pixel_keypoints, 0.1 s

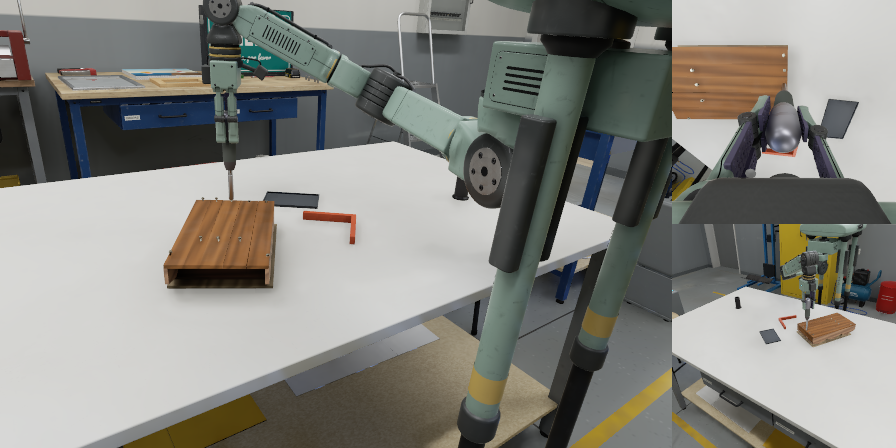R -232 -199 1008, -5 92 39, -8 -40 91, 33. Base. Camera 460, 5 -91 -40

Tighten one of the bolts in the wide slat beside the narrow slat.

R390275500392364508393358492 B500500500
